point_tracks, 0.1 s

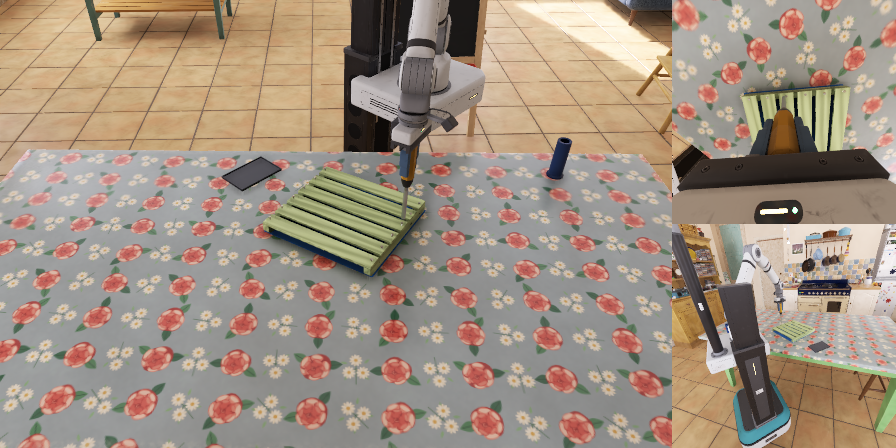R 166 -130 1265, 0 77 64, -53 55 -65, 29. Base. Camera 1672, 0 -77 -64
0: (412.0, 120.3, 1.188)
1: (411.8, 161.5, 1.281)
2: (402.4, 171.6, 1.249)
base: (0.000, 0.000, 0.000)

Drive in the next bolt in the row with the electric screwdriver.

0: (410.3, 122.5, 1.187)
1: (408.3, 165.6, 1.274)
2: (402.7, 171.6, 1.255)
base: (0.000, 0.000, 0.001)
